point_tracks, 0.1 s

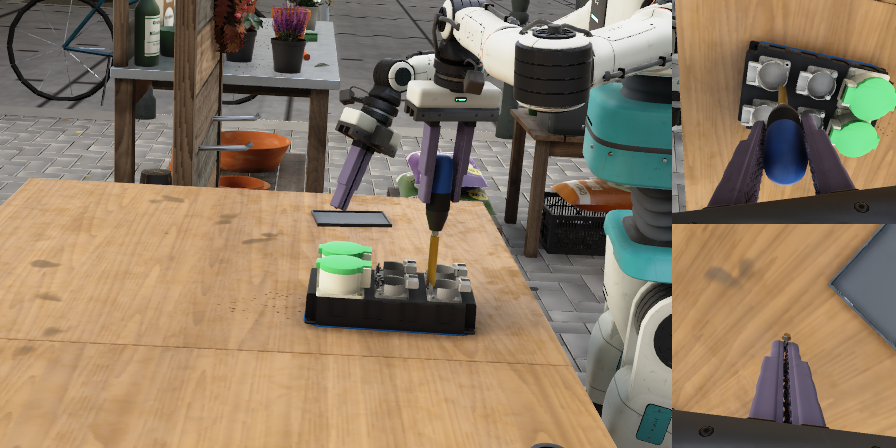R 8 -40 2092, -39 92 -2, 64 29 71, 3. L 153 -46 1658, -10 92 39, -95 3 -32, 36. Base. Camera 1363, 6 -96 -27
0: (364.1, 142.3, 2.095)
1: (335.2, 199.5, 2.084)
2: (343.0, 203.2, 2.100)
10: (449.9, 114.5, 1.612)
11: (421.0, 192.2, 1.649)
12: (455.6, 191.5, 1.667)
base: (0.000, 0.000, 0.000)

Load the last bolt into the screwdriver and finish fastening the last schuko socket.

0: (372.5, 145.3, 2.074)
1: (339.9, 200.8, 2.059)
2: (345.5, 204.4, 2.075)
10: (450.2, 118.3, 1.613)
11: (424.8, 196.0, 1.651)
12: (453.5, 195.2, 1.666)
